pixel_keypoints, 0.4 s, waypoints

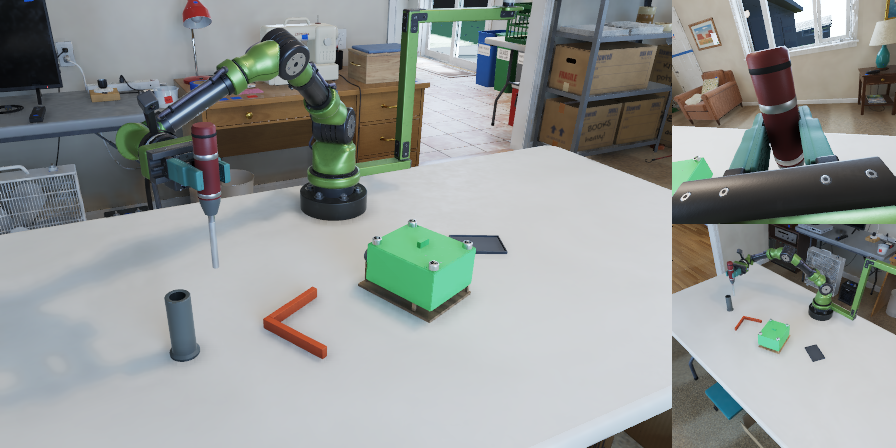R -181 -70 790, 70 32 -64, -72 29 -63, 34. Camera 581, 1 -90 -44

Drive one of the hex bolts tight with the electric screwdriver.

R400376546465391571458395595
